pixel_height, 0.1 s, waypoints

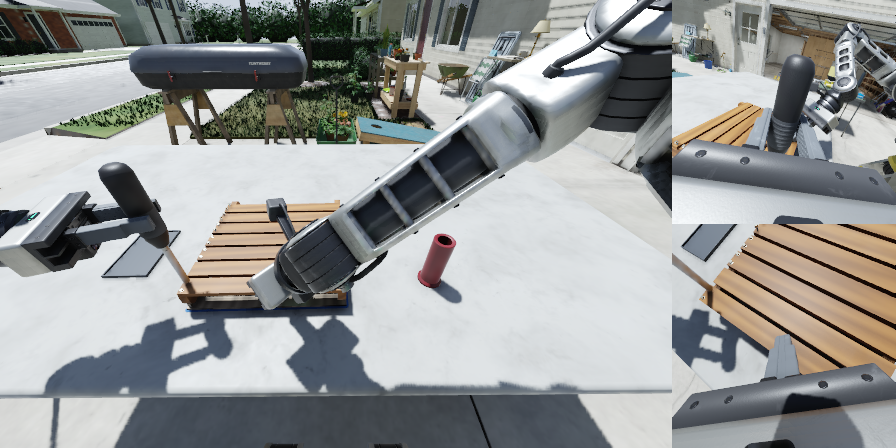R -107 335 250, -45 78 43, 69 0 73, 0. L -270 197 257, 94 2 35, 35 0 -94, 34. Base. Head 0 40. Camera 405, 0 64 77, 100 0 0

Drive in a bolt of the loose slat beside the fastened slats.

R276281059499500499501 L147215204499501500490 B500500501 E501500
